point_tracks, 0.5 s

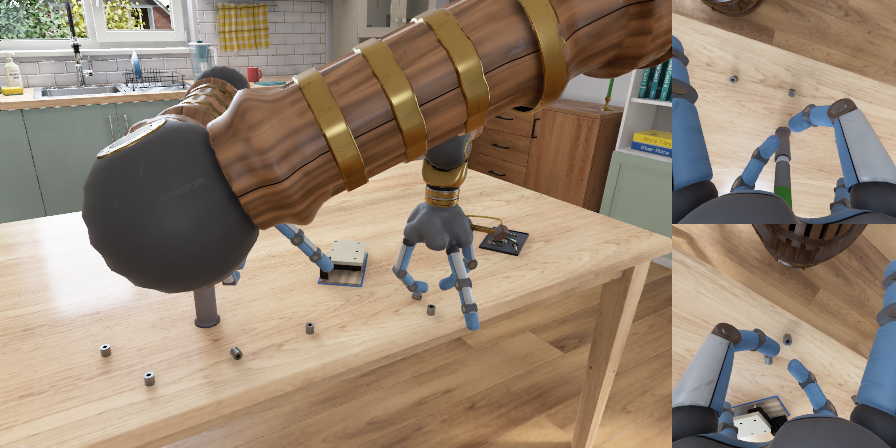R 188 126 944, 0 92 38, -97 9 -24, 23, tips 0 -21 163, 146 0 157, 0 22 163, -146 0 157. L -162 81 796, -1 93 37, 0 37 -93, 24, tips 0 22 163, 146 0 157, 0 -22 163, -146 0 157. Base. Camera 524, 0 -93 -38
0: (437.6, 231.4, 0.898)
1: (442.7, 287.2, 0.949)
2: (422.1, 290.0, 0.939)
3: (0.000, -0.021, 0.163)
4: (0.146, 0.000, 0.157)
5: (0.000, 0.022, 0.163)
6: (-0.146, 0.000, 0.157)
10: (230.0, 203.4, 0.751)
11: (232.9, 279.5, 0.775)
12: (238.0, 266.7, 0.816)
13: (0.000, 0.022, 0.163)
14: (0.146, 0.000, 0.157)
15: (0.000, -0.022, 0.163)
16: (-0.146, 0.000, 0.157)
base: (0.000, 0.000, 0.000)

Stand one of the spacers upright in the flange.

0: (437.1, 237.8, 0.901)
1: (442.2, 293.0, 0.952)
2: (421.5, 295.9, 0.941)
6: (-0.147, 0.000, 0.156)
10: (230.1, 203.3, 0.751)
11: (232.9, 279.4, 0.776)
12: (238.0, 266.8, 0.816)
14: (0.146, 0.000, 0.158)
15: (0.000, -0.022, 0.162)
16: (-0.146, 0.000, 0.158)
